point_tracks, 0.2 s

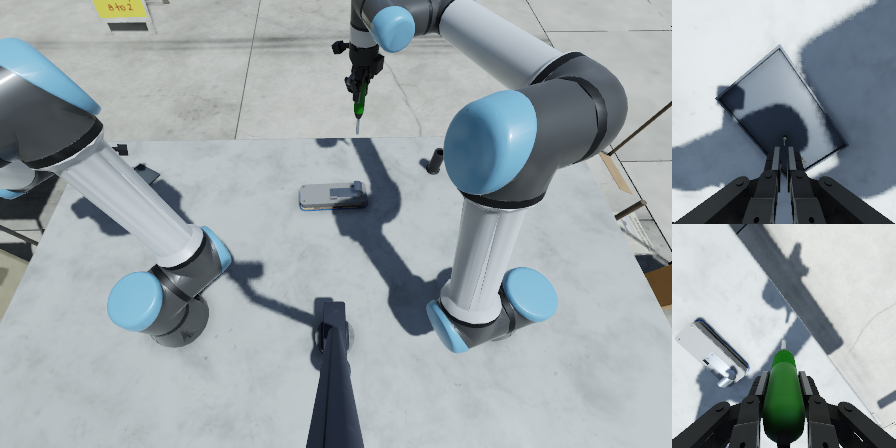R 71 -386 866, 0 46 89, 61 -71 36, 31. L -717 -149 972, 0 46 89, 41 81 -42, 6. Camera 845, 0 -46 -89
0: (362.9, 49.8, 0.759)
1: (354.4, 95.0, 0.857)
2: (364.6, 85.3, 0.875)
10: (88.0, 152.6, 0.866)
11: (115.5, 180.3, 0.967)
12: (114.7, 174.3, 0.978)

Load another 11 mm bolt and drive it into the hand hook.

0: (362.9, 49.4, 0.759)
1: (355.4, 93.8, 0.858)
2: (363.6, 86.0, 0.873)
10: (89.6, 155.0, 0.874)
11: (116.5, 182.5, 0.974)
12: (116.1, 176.0, 0.986)
